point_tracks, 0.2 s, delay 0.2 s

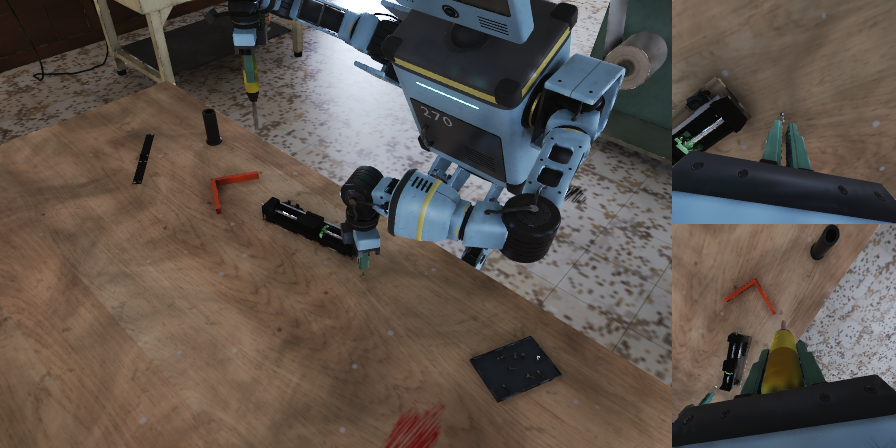R -209 -373 1241, -1 73 68, 0 -69 73, 35. L 60 83 1121, 3 73 68, 19 67 -72, 8. Base. Camera 879, 1 -73 -68
0: (245.0, 23.7, 1.159)
1: (249.3, 77.5, 1.221)
2: (252.0, 67.1, 1.261)
10: (361.9, 220.7, 1.039)
11: (363.2, 264.6, 1.111)
12: (360.4, 255.7, 1.131)
base: (0.000, 0.000, 0.000)

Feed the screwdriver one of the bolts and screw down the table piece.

0: (245.1, 23.1, 1.158)
1: (249.6, 76.0, 1.224)
2: (251.8, 67.5, 1.257)
10: (366.5, 222.7, 1.057)
11: (363.8, 268.3, 1.122)
12: (354.1, 260.1, 1.140)
